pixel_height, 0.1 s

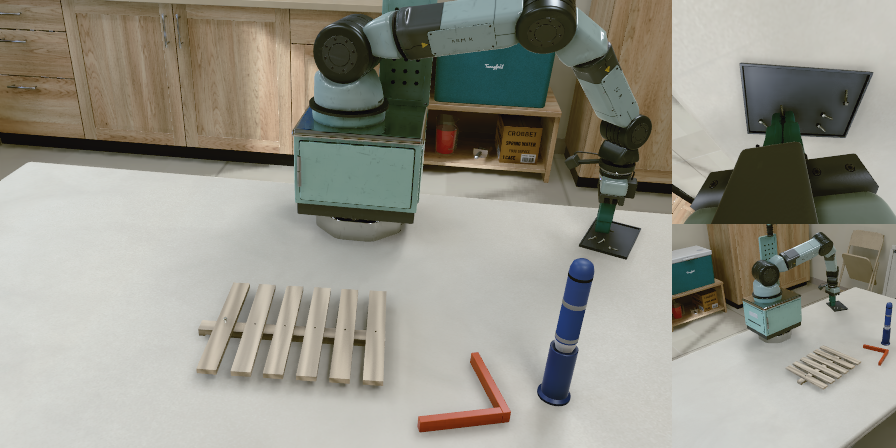R 590 667 1245, 0 100 0, -32 0 -95, 6. Camera 682, 1 47 88, 100 -1 0

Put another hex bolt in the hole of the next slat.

R602223019500500500494
